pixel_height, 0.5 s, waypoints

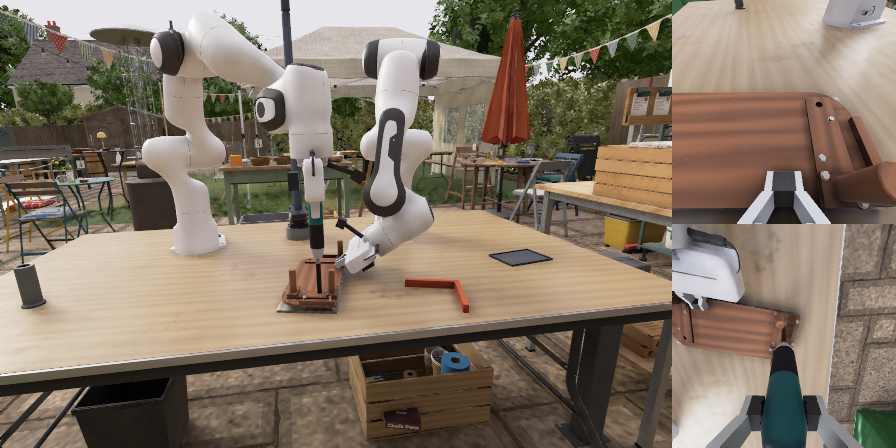R -49 154 728, 1 100 0, 8 0 -100, 31. L 0 346 916, -85 52 8, 10 1 99, 0. Camera 380, -1 25 97, 100 3 0

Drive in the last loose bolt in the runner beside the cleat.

R316208227500500501490 L339263029501499499501
